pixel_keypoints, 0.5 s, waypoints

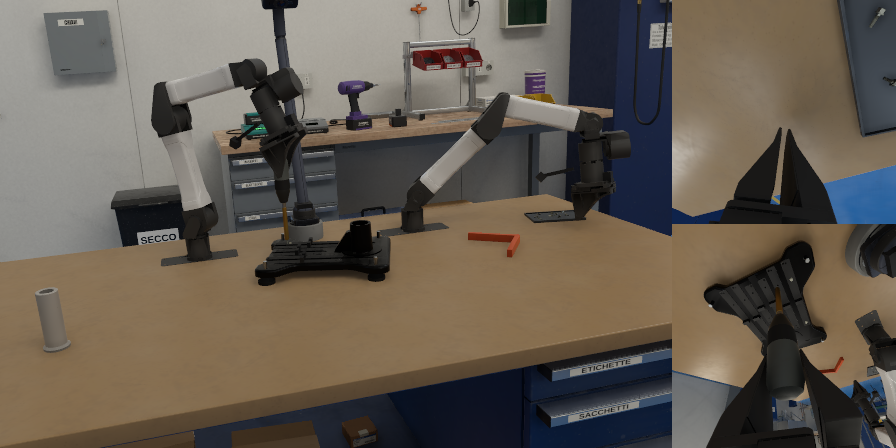R -134 -127 1522, 43 89 12, 29 -26 92, 37. L 652 -21 1680, 12 99 10, 59 -15 80, 7. Camera 1251, -6 -96 -26

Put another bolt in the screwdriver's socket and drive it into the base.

R423354500441423503448419497 L729413557733473562730476563
